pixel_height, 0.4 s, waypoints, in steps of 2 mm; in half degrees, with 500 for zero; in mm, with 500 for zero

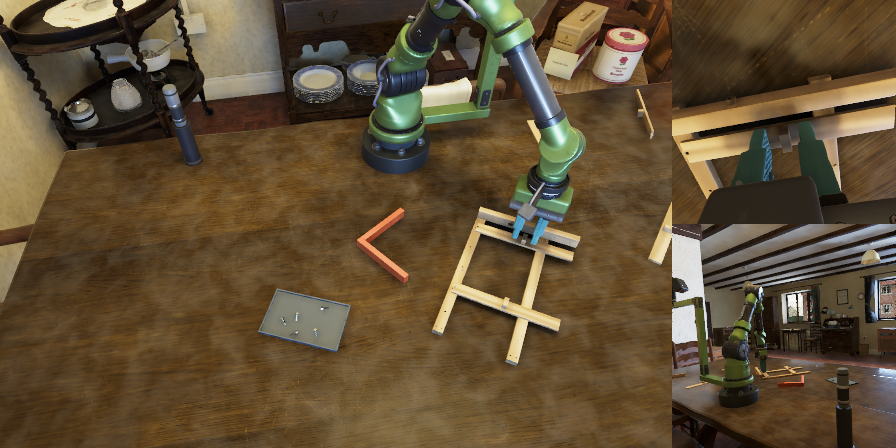R 354 712 600, -1 100 -2, 89 0 -46, 26. Camera 1508, -3 74 67, 100 4 0

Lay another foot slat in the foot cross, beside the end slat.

R533201413500521500500
